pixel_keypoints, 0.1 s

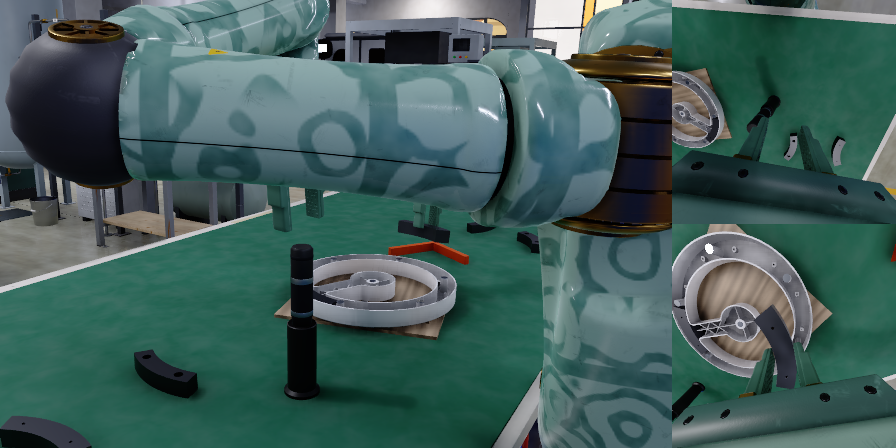R 173 -5 1127, -9 99 13, 81 0 58, 28. L -41 -12 655, 5 94 35, -64 30 -71, 42. Base. Camera 417, 1 -97 -25

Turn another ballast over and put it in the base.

R596418518588510536596508522 L457322509439495492478478495
